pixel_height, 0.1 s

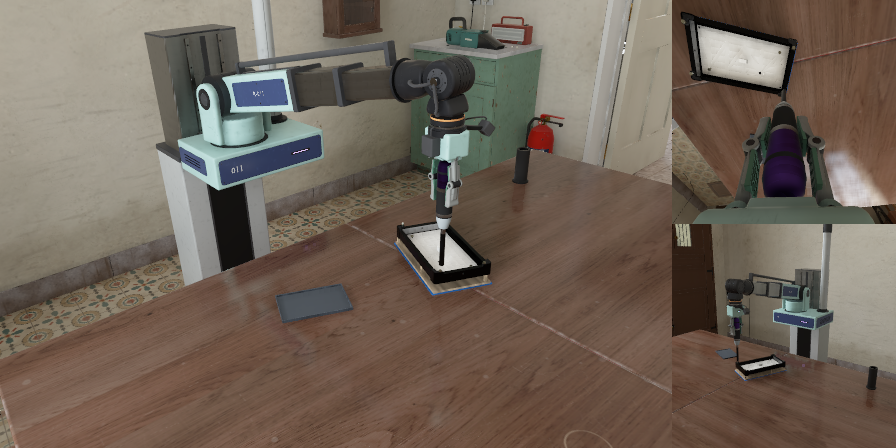R 192 435 981, 0 100 0, 47 0 -88, 32. Base. Camera 658, -2 44 90, 100 5 0

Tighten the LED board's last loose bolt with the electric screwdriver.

R443194222500500500490 B500500500
